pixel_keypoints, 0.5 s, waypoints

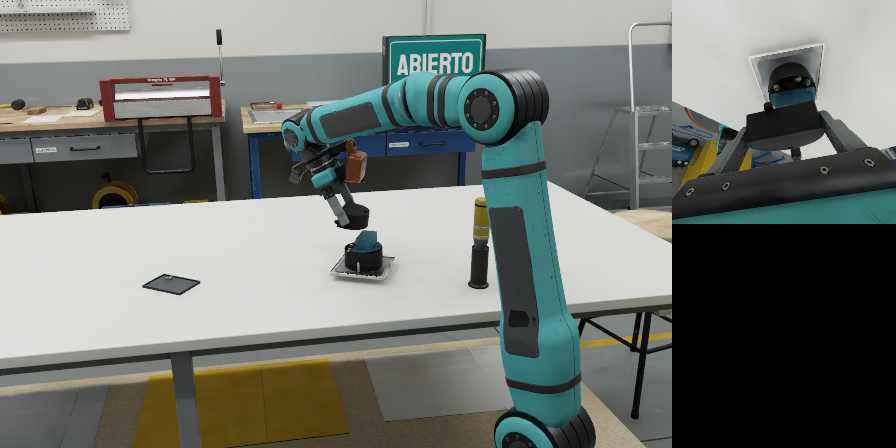R 29 -25 1497, 47 87 18, 23 -31 92, 93. Camera 607, -2 -95 -32

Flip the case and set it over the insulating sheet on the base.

R496436524518505520530487512
